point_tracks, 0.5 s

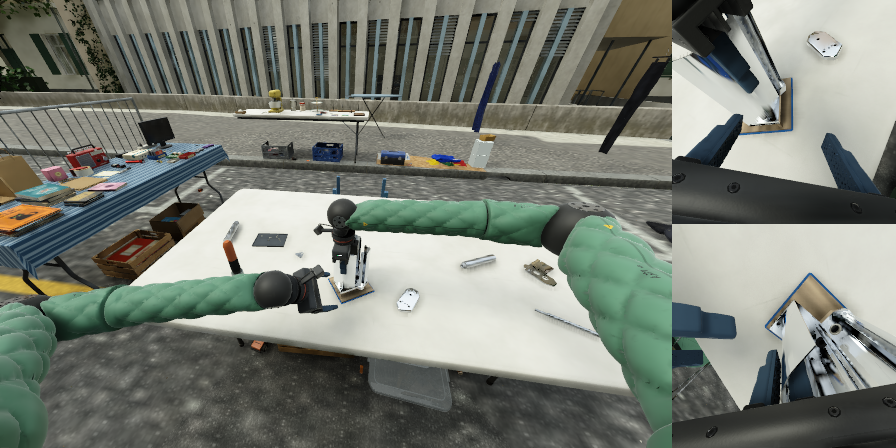R 27 146 737, 4 83 56, 22 -55 81, 10. L -21 203 684, 61 24 76, 24 85 -46, 90. Base. Camera 672, 0 -83 -56
0: (342.4, 238.6, 0.670)
1: (342.2, 270.7, 0.725)
2: (344.0, 264.3, 0.749)
10: (299.6, 288.9, 0.593)
11: (332.5, 308.1, 0.659)
12: (324.3, 272.4, 0.710)
base: (0.000, 0.000, 0.000)

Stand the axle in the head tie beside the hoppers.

0: (342.3, 228.7, 0.653)
1: (342.1, 262.4, 0.708)
2: (343.9, 256.1, 0.732)
10: (299.7, 288.9, 0.593)
11: (332.5, 308.1, 0.659)
12: (324.4, 272.4, 0.710)
